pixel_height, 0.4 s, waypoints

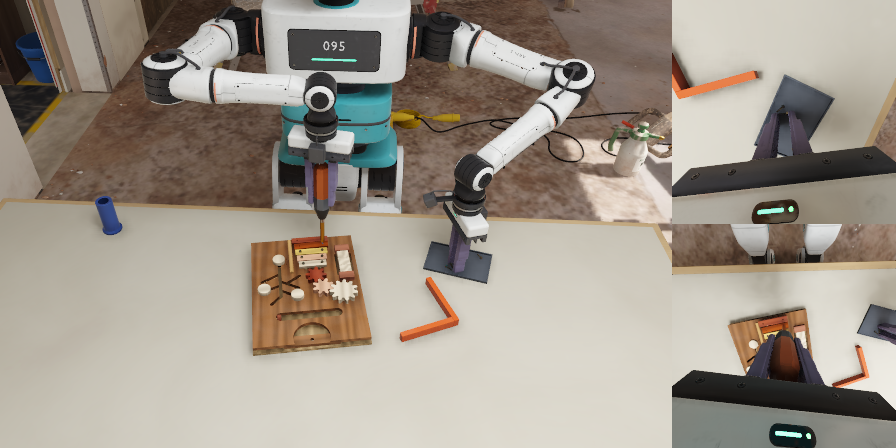R -30 802 1007, 0 100 0, 97 0 -23, 34. L 282 960 962, 0 100 0, -25 0 97, 18. Base. Camera 975, 0 66 75, 100 0 0

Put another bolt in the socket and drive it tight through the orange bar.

R321198172500500500490 L455262014500500500495 B500500500
